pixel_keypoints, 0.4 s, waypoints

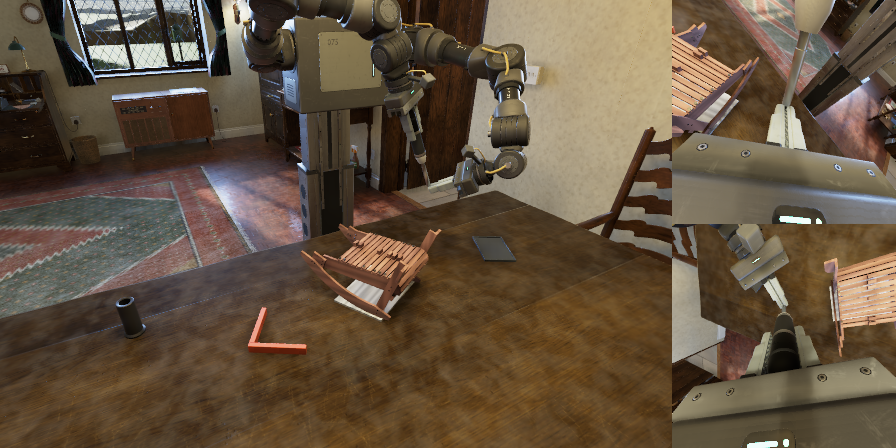R 204 -239 983, 37 77 52, -54 63 -56, 30. L 278 -102 1072, -79 24 57, 33 -61 72, 2. Base. Camera 657, -2 -88 -47

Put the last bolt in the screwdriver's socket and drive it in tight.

R564297500579359491575364509 L638426500596440505595450495 B500500500
